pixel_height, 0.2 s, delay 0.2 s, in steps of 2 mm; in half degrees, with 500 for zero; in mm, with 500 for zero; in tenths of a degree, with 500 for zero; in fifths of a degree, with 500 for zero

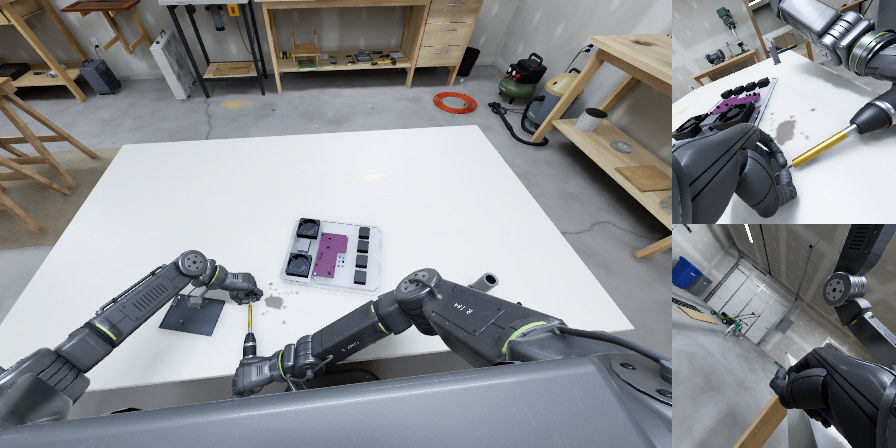R -231 700 18, -56 81 -18, -80 -58 -14, 0, tips 30 55 86, 17 32 57, 5 30 59, -7 24 57, -18 24 56. L -244 696 224, 11 94 -31, -95 0 -32, 0, tips 14 -32 89, 16 -49 91, 6 -37 53, -9 -36 47, -19 -35 43. Base. Head -6 54. Camera 1453, 0 81 59, 100 0 0

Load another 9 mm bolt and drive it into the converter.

R238389378501500500500t498502499i500506490m500508484r499511486l499511482 L250301378500500500501t501501500i500500500m500500500r500500500l500500500 B500500500 E500500
